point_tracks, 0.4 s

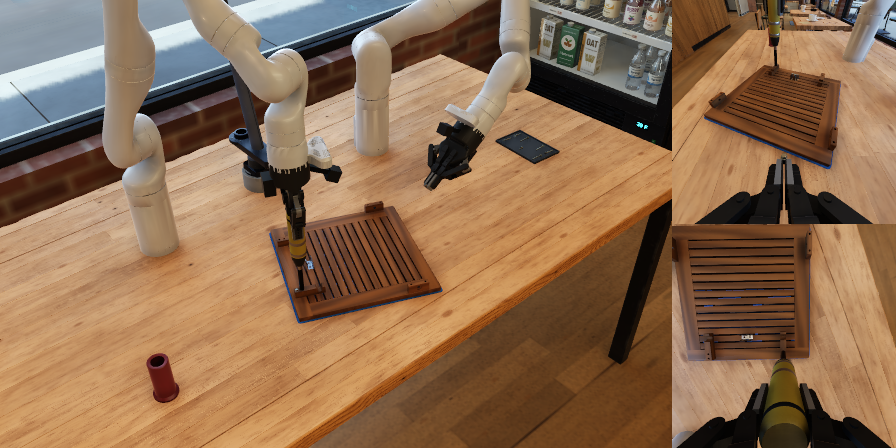R -79 -2 1339, 5 80 60, 24 57 -78, 33. L 227 -103 1605, -59 80 2, -61 -47 63, 2. Camera 1770, -4 -79 -61
0: (288.7, 170.1, 1.267)
1: (291.7, 214.6, 1.360)
2: (297.1, 230.1, 1.318)
10: (463.4, 137.1, 1.603)
11: (429.3, 176.6, 1.612)
12: (435.9, 180.7, 1.598)

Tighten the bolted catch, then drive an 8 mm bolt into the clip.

0: (288.7, 172.6, 1.271)
1: (292.2, 218.3, 1.359)
2: (296.6, 230.9, 1.326)
10: (463.4, 137.1, 1.603)
11: (429.6, 176.8, 1.612)
12: (435.6, 180.5, 1.599)
